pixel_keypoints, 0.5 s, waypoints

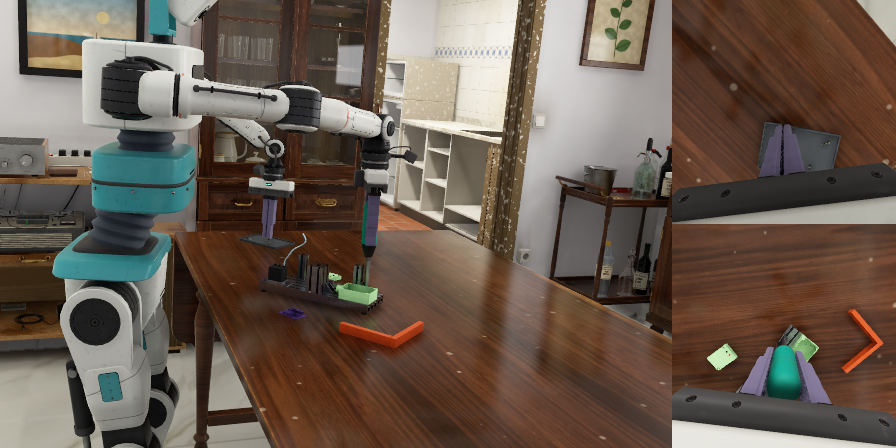R 78 33 1641, -6 98 21, 8 22 -97, 37. L -207 32 2116, -10 99 10, -96 -12 26, 2. Base. Camera 1292, 7 -97 -21

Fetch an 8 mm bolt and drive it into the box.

R536447500532520489533524511 L452460461445520449448522451 B500500500
